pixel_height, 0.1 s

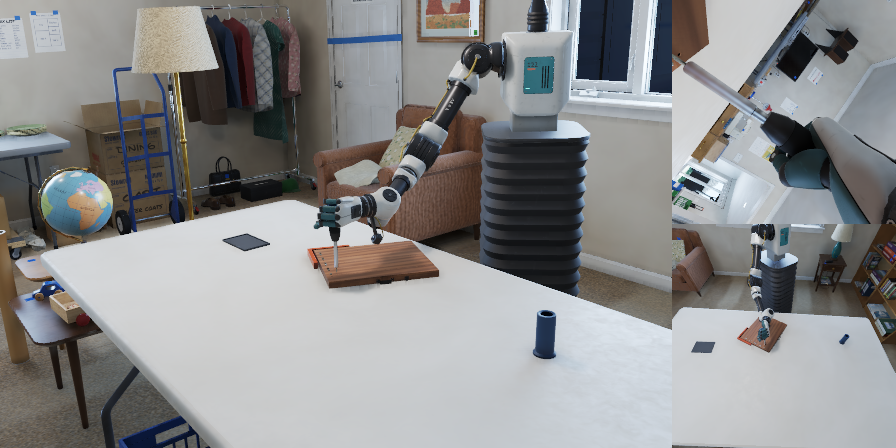R -88 510 1739, -99 1 14, -14 -3 -99, 0, tips 34 65 102, 20 38 68, 6 37 68, -10 34 62, -23 34 57. Base. Camera 692, -1 29 96, 100 4 0

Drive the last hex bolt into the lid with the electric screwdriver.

R310217181500500500500t498504498i501509489m500508489r500509489l499509496 B500500500
